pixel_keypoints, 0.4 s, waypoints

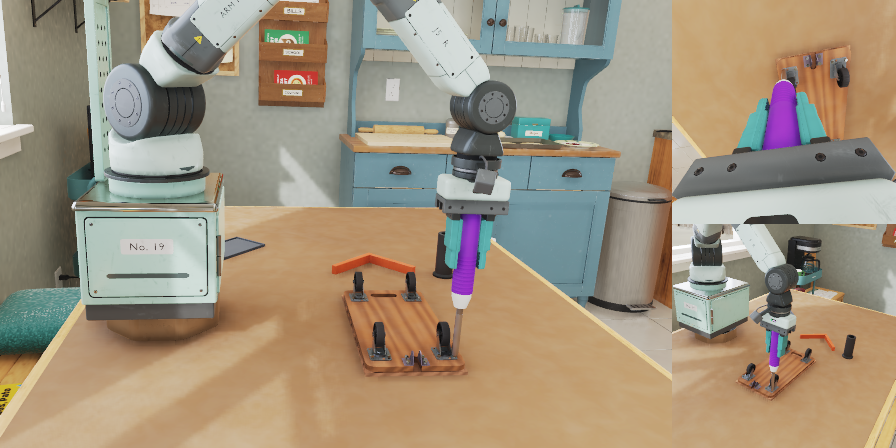R 192 52 900, -5 97 24, -99 -3 -12, 32. Camera 453, 4 -96 -26

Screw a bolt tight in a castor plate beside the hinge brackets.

R636419496635540495622539499
